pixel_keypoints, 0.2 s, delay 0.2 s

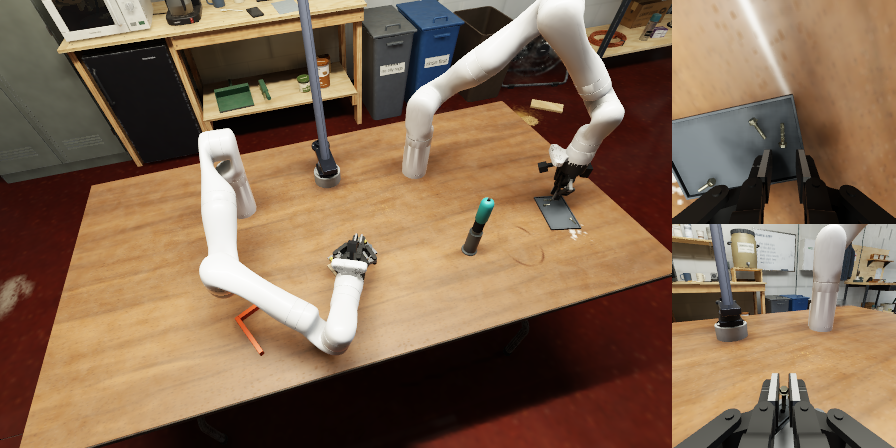R 65 52 1039, 20 -66 72, 98 10 -17, 8. L 747 -110 1191, 6 65 76, 19 -75 63, 22. Camera 923, -5 -65 -76

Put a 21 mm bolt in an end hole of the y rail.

R514572501517525501524527502
